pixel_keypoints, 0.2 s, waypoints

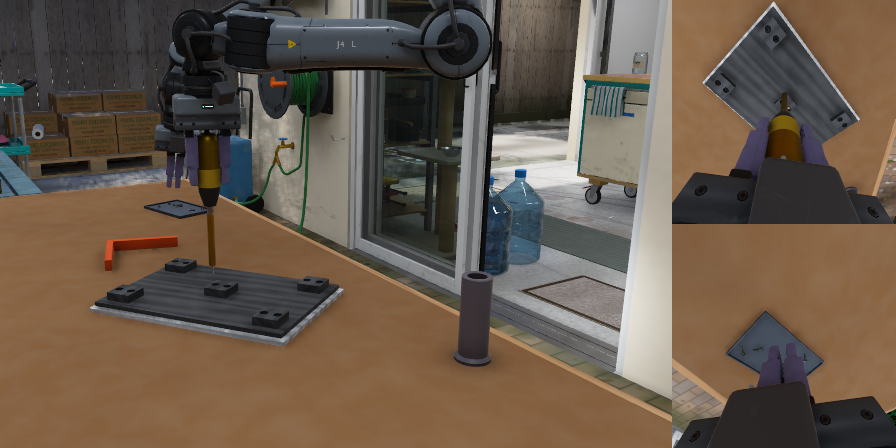R -369 -97 1598, -15 94 30, -97 -7 -25, 8. L -194 -73 1074, -1 97 26, 96 -7 27, 35. Base. Camera 400, 1 -97 -26

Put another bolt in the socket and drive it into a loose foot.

R336357516341431525326429523 L370308500388425499358427502 B500500500
